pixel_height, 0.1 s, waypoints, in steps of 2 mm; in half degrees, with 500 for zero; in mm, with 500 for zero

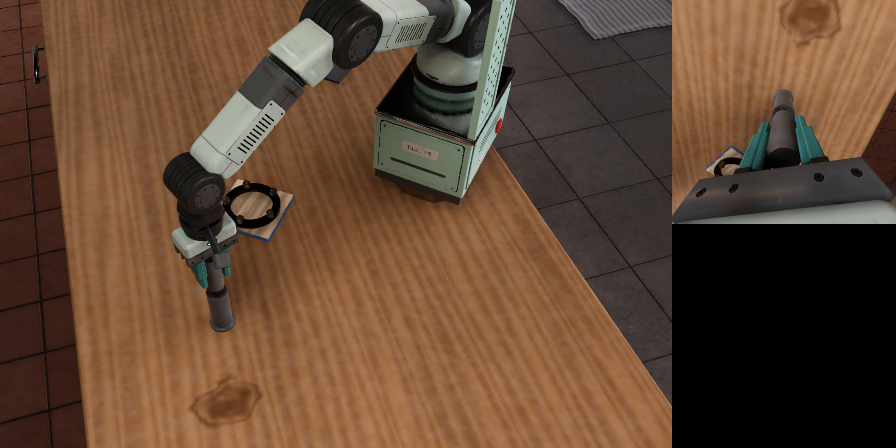R -212 1017 783, 0 100 0, -80 0 -60, 34. Camera 1928, 0 75 66, 100 0 0

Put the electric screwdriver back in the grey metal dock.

R212272455500500500520
